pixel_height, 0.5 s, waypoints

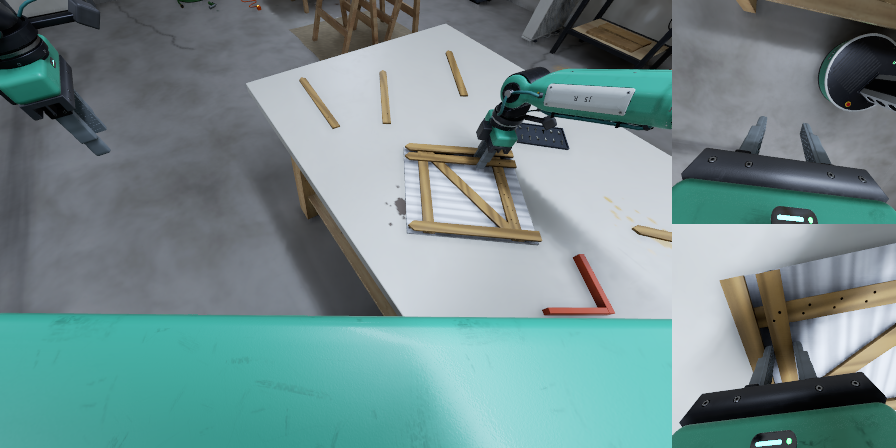R 408 544 544, 0 100 -1, -11 -1 -99, 29. L -385 290 342, 0 100 1, 49 1 -87, 50. Base. Camera 570, 0 86 52, 100 0 0

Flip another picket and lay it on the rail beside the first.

R483153046500500500500 L095134280 B500500500
